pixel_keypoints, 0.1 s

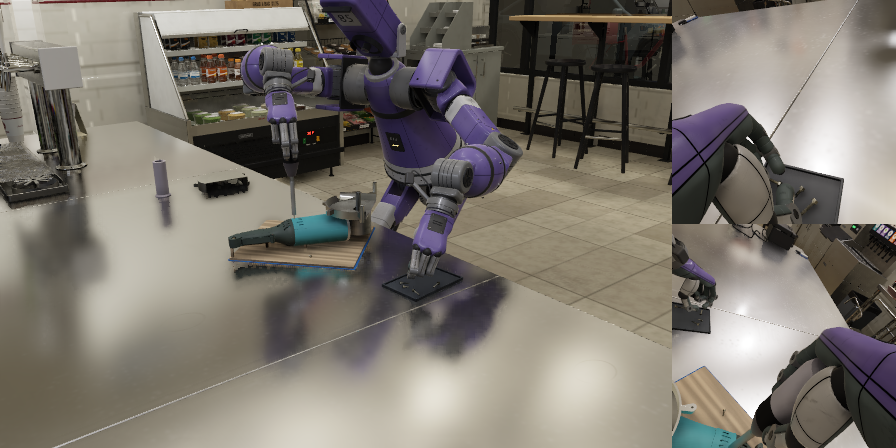R -105 -164 1426, 6 95 31, 9 31 -95, 29, tips 15 23 124, 24 67 125, 6 68 125, -10 43 55. L 153 104 1270, -28 86 43, 18 -39 90, 4, tips 18 -33 106, 18 -61 108, 6 -43 74, -10 -40 66. Base. Camera 572, -2 -94 -34

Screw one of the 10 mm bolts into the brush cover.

R449313500454390495454394505t503530490i497484495m500487495 L593499500573569502573579498t500500500i500500500m499500500r500500500 B500500500
